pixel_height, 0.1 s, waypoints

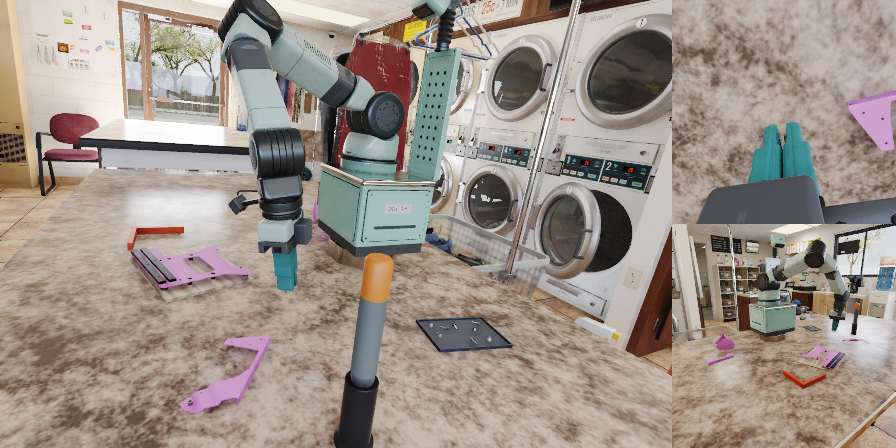R -57 285 588, 13 99 7, -23 10 -97, 6. Camera 371, 3 28 96, 99 -10 0

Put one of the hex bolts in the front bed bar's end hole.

R229266091509531531494
